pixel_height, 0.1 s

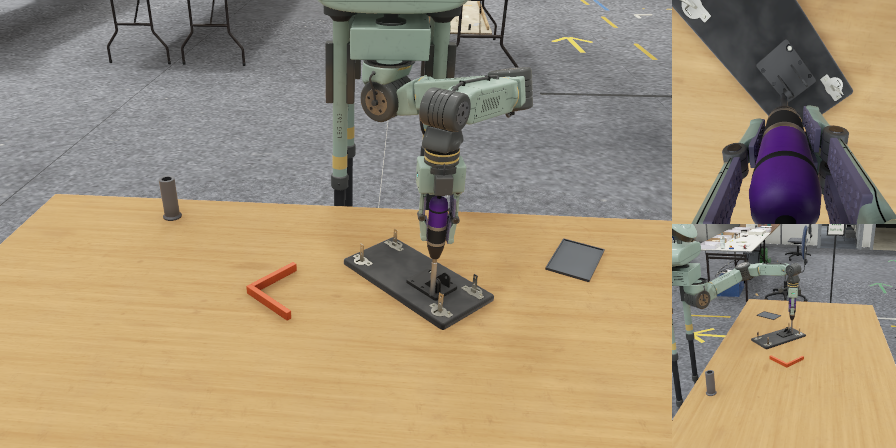R 189 616 1048, 1 100 0, 100 -1 1, 36. Base. Camera 788, 0 50 87, 100 1 0

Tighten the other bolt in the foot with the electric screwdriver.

R436227177500500500485
